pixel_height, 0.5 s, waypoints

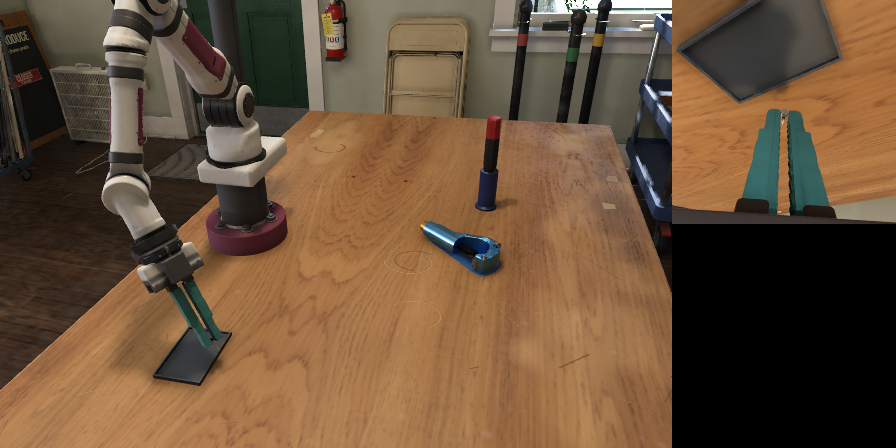R -216 529 613, 40 87 -28, 73 -11 68, 6. Camera 581, -2 49 87, 100 5 0

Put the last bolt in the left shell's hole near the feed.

R301305080547543498494
